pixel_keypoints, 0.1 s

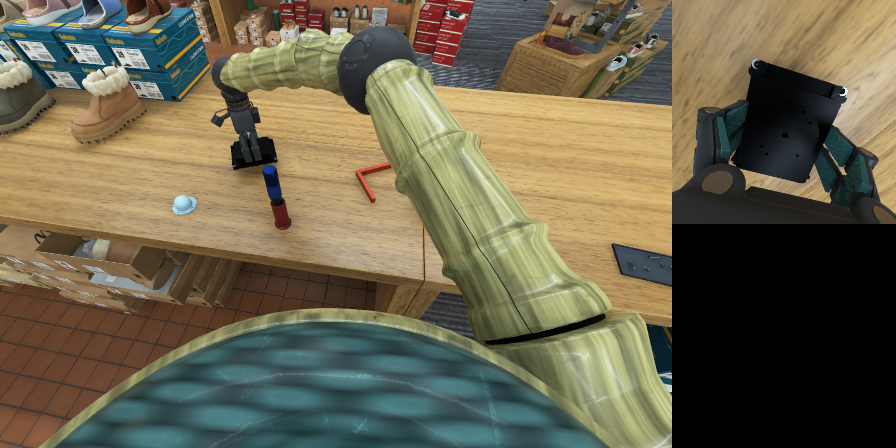R -274 -247 905, 0 59 81, -27 -78 57, 90. Base. Camera 653, 0 -59 -81

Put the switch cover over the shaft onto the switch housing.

R407319457416386466418359457
